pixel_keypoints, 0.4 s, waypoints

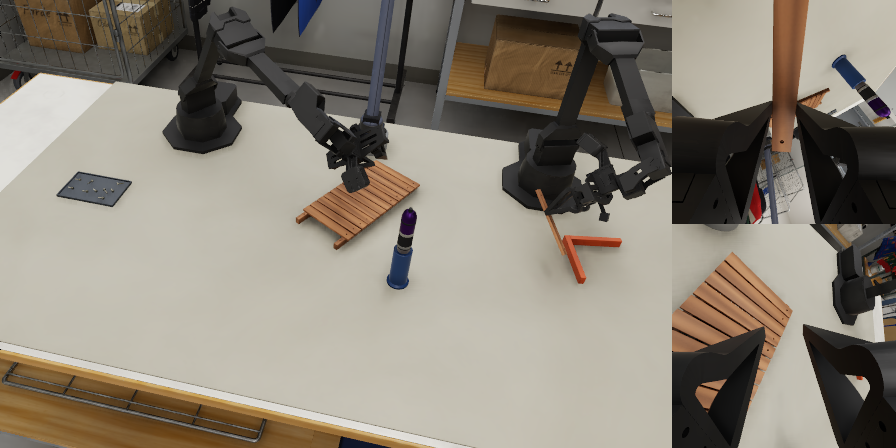R 99 -148 1272, 60 22 77, 79 -35 -51, 34. L 445 -30 1121, -71 36 61, -63 7 -78, 20. Camera 887, 4 -73 -69

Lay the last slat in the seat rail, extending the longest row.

R498390492528409487543401483 L734424524674452509676450508
